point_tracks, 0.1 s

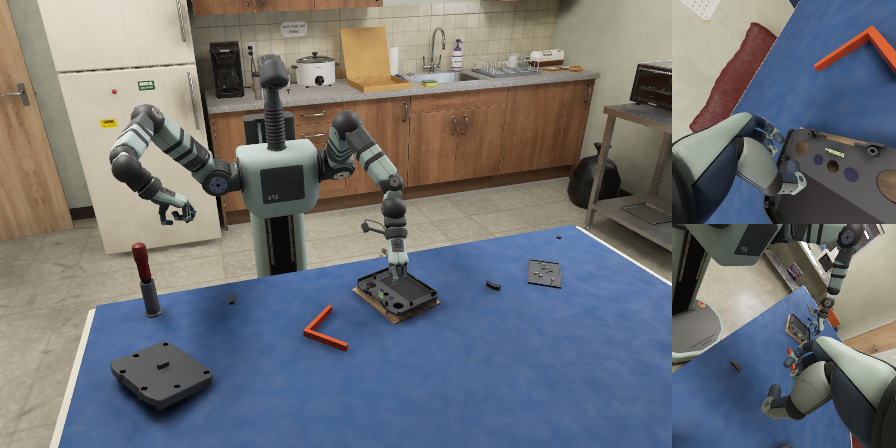R -423 2 1330, 3 90 44, 96 -14 22, 18, tips 14 18 90, 14 60 92, 6 36 62, -8 34 55. L 163 158 1396, 3 90 44, -6 -44 90, 17, tips 14 -19 90, 14 -60 92, 5 -37 62, -8 -33 55. Base. Camera 1615, -3 -90 -44
0: (170.7, 182.2, 1.277)
1: (171.4, 224.7, 1.326)
2: (185.9, 222.7, 1.334)
3: (0.014, 0.018, 0.090)
4: (0.014, 0.060, 0.092)
5: (0.006, 0.036, 0.062)
6: (-0.008, 0.034, 0.055)
10: (393.6, 241.4, 1.343)
11: (391.5, 275.0, 1.413)
12: (393.7, 282.1, 1.380)
13: (0.014, -0.019, 0.090)
14: (0.014, -0.060, 0.092)
15: (0.005, -0.037, 0.062)
16: (-0.008, -0.033, 0.055)
base: (0.000, 0.000, 0.000)

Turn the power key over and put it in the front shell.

0: (170.7, 182.3, 1.277)
1: (171.4, 224.7, 1.326)
2: (185.9, 222.7, 1.334)
5: (0.006, 0.037, 0.061)
10: (393.3, 238.7, 1.339)
11: (391.1, 272.4, 1.410)
12: (393.4, 279.8, 1.375)
13: (0.014, -0.018, 0.091)
14: (0.014, -0.061, 0.092)
16: (-0.008, -0.034, 0.055)
